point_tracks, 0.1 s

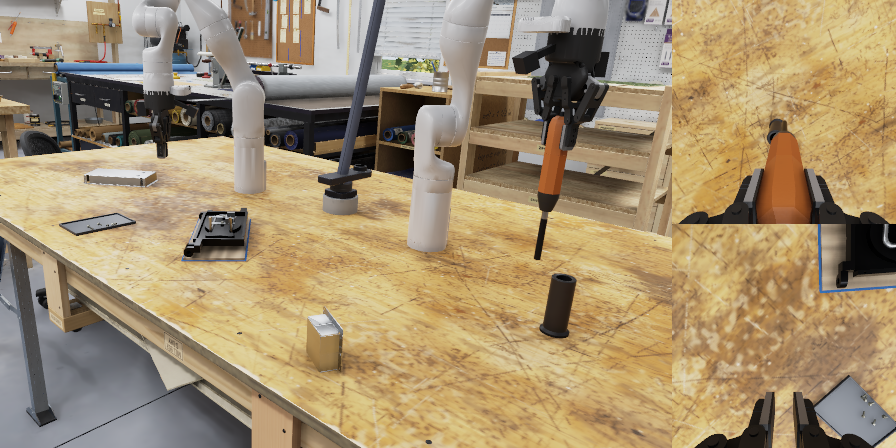R -454 -199 1427, -5 95 31, 4 31 -95, 15. L 340 -140 832, -5 95 30, -35 -30 89, 32. Camera 1203, 5 -95 -31
0: (158.7, 100.1, 1.390)
1: (162.9, 145.8, 1.444)
2: (159.4, 148.2, 1.411)
10: (572.5, 48.1, 0.795)
11: (546.5, 128.2, 0.855)
12: (570.9, 133.4, 0.809)

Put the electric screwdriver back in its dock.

10: (597.5, 49.3, 0.793)
11: (577.7, 131.3, 0.838)
12: (588.4, 133.2, 0.821)
